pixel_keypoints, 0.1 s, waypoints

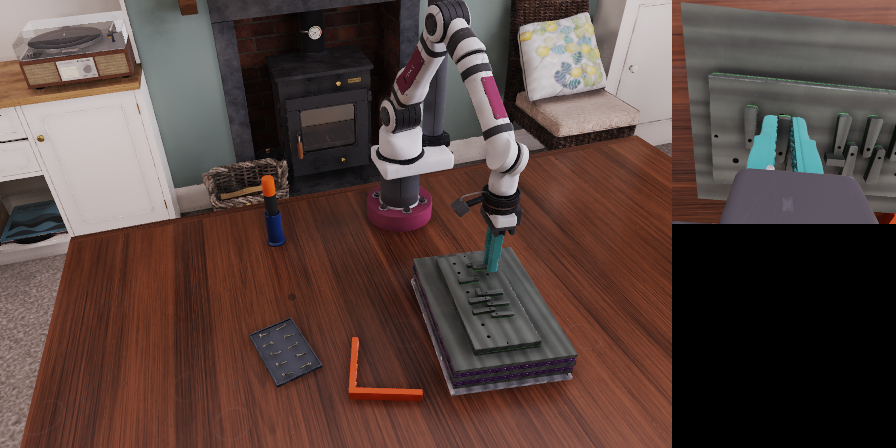R 312 78 1099, 5 81 59, 13 58 -80, 11. Camera 1604, -5 -81 -59

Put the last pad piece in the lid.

R660485501649551499654562504
